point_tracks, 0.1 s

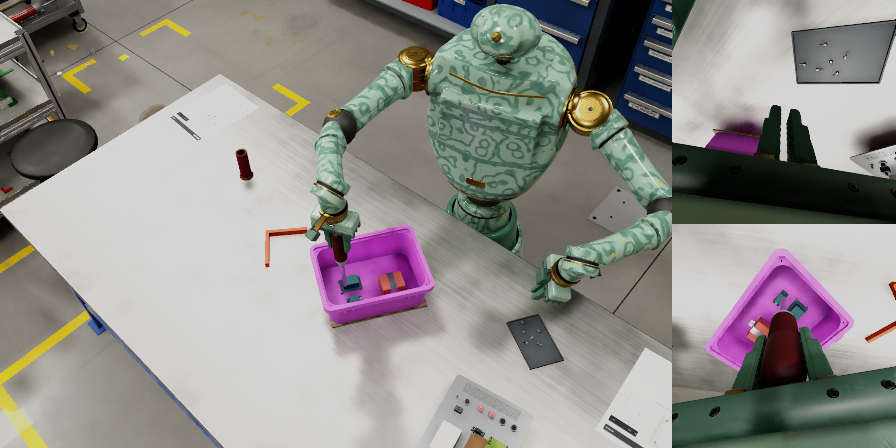R 8 53 1567, 10 63 77, -92 -24 31, 34. L 514 177 1593, -22 44 87, -11 87 -47, 8. Base. Camera 1521, -6 -64 -76
0: (333.3, 213.2, 1.475)
1: (348.1, 246.6, 1.559)
2: (328.3, 241.3, 1.576)
10: (560.7, 274.6, 1.489)
11: (536.0, 297.2, 1.586)
12: (535.5, 286.9, 1.600)
base: (0.000, 0.000, 0.000)

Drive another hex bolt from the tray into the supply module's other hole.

0: (333.9, 222.6, 1.501)
1: (346.2, 254.4, 1.587)
2: (331.0, 250.2, 1.600)
10: (561.2, 281.0, 1.506)
11: (538.3, 304.3, 1.603)
12: (541.2, 295.0, 1.617)
